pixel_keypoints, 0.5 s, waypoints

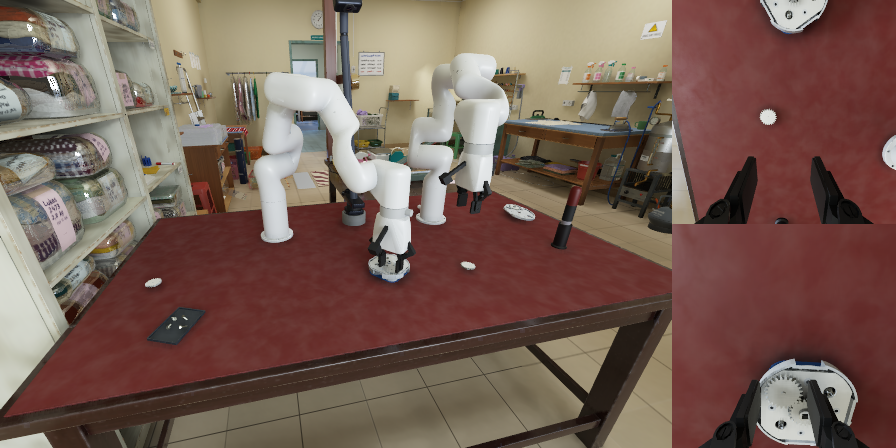R 160 109 891, 2 92 40, -78 -24 58, 47. L 398 -64 913, 2 91 41, -27 -39 88, 54. Camera 527, -2 -91 -41

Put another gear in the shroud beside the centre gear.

R538484468548548471523538470 L639460519619511503645519533
